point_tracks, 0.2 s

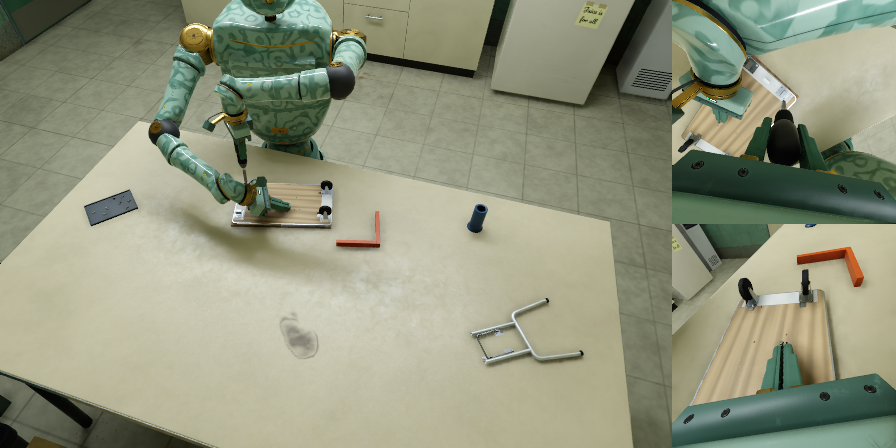R -158 -54 1445, 80 23 55, 22 74 -63, 2. L -290 -223 1391, -4 64 76, -46 -69 56, 34. Base. Camera 1854, 1 -65 -76
0: (250.7, 195.7, 1.378)
1: (284.4, 203.3, 1.452)
2: (285.5, 208.4, 1.438)
10: (234.5, 117.5, 1.299)
11: (236.7, 144.5, 1.406)
12: (242.7, 155.2, 1.376)
base: (0.000, 0.000, 0.000)

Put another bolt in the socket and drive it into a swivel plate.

0: (251.0, 196.4, 1.380)
1: (284.4, 203.9, 1.455)
2: (285.6, 209.5, 1.440)
10: (242.8, 112.2, 1.264)
11: (242.3, 140.2, 1.369)
12: (247.1, 149.8, 1.346)
